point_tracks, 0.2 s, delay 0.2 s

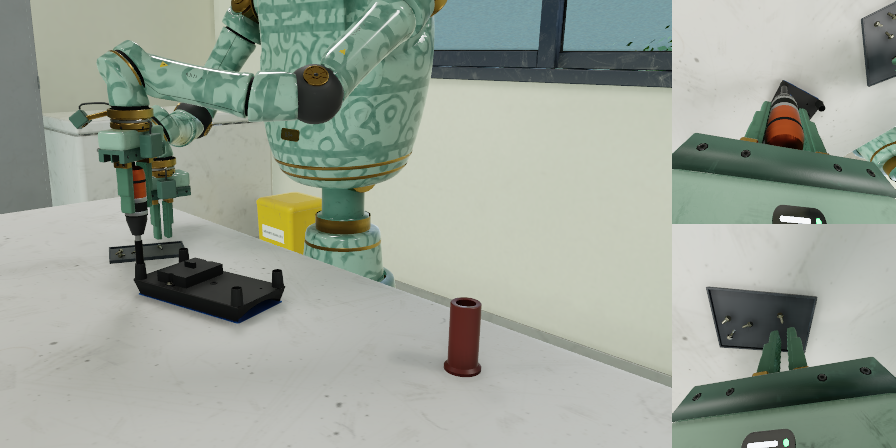R -351 16 1322, -1 97 26, 80 -15 59, 11. L -324 -35 1059, -1 97 26, 32 -24 92, 36. Base. Camera 395, 0 -97 -25
0: (158.0, 172.7, 1.290)
1: (154.5, 232.3, 1.313)
2: (169.0, 229.9, 1.331)
10: (130.6, 127.4, 1.029)
11: (145.8, 198.0, 1.085)
12: (125.1, 205.2, 1.034)
base: (0.000, 0.000, 0.000)

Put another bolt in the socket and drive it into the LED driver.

0: (156.6, 177.9, 1.298)
1: (153.2, 237.0, 1.320)
2: (167.7, 234.5, 1.338)
10: (129.8, 118.5, 1.025)
11: (143.5, 190.4, 1.077)
12: (126.3, 196.1, 1.034)
